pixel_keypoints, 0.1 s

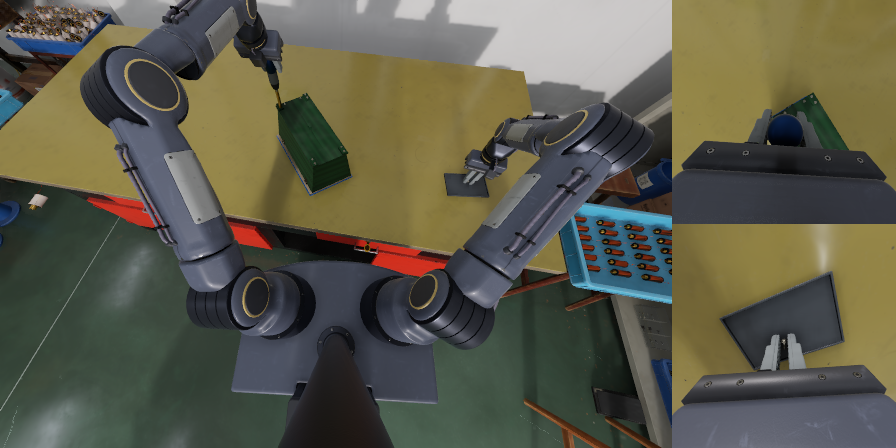R 486 -161 822, 0 39 92, -94 -30 13, 10. L -191 -469 670, 6 -11 99, 99 13 -4, 35. Base. Camera 1470, 0 -39 -92

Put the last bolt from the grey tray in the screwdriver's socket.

R652400501 L420227512439269511432268509
